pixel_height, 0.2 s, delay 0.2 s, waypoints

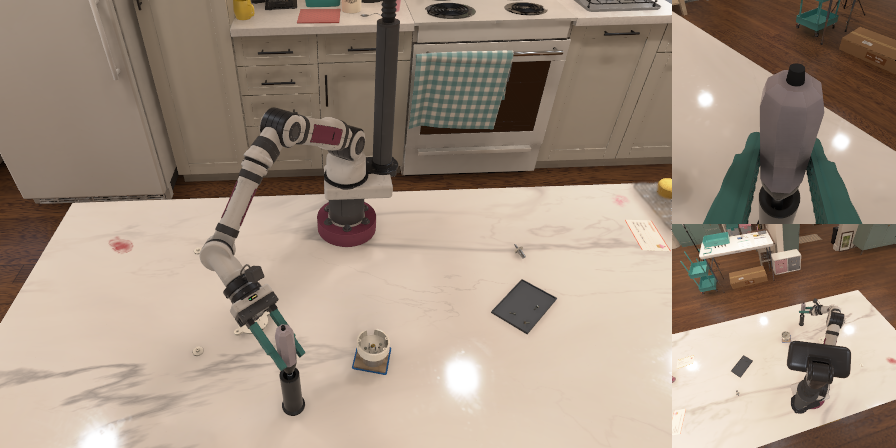R -101 790 563, 58 48 -65, -75 0 -67, 32. Camera 964, -1 64 77, 100 2 0

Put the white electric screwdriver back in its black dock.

R290363152500500500469
